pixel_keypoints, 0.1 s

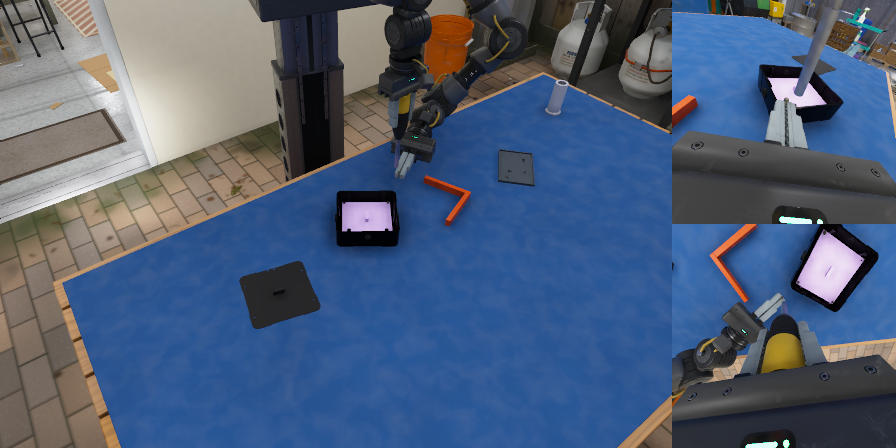R 150 -247 1144, 2 72 70, -77 45 -44, 36. L 166 -131 1265, -41 79 -46, -91 -30 30, 2. Base. Camera 873, -2 -72 -70

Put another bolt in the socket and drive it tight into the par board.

R567268500566337493560342507 L578373500560422499565423500 B500500500
